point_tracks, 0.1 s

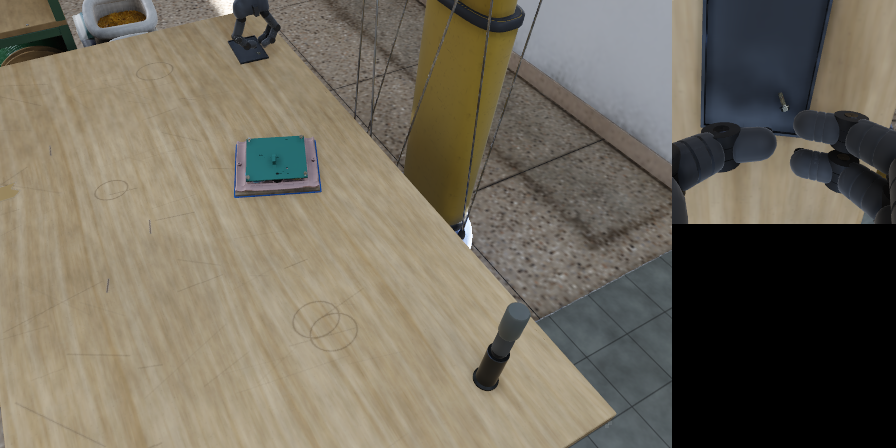R -248 -573 1696, 7 63 77, 87 -42 26, 10, tips 0 -17 158, 15 16 160, -15 16 160. Base. Camera 1696, 1 -66 -75
0: (250.4, 9.0, 1.603)
1: (253.4, 45.9, 1.692)
2: (261.9, 42.8, 1.700)
3: (0.000, -0.017, 0.158)
4: (0.015, 0.016, 0.160)
5: (-0.015, 0.016, 0.160)
base: (0.000, 0.000, 0.000)

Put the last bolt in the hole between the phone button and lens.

0: (250.4, 11.9, 1.611)
1: (253.4, 48.4, 1.700)
2: (262.0, 45.2, 1.708)
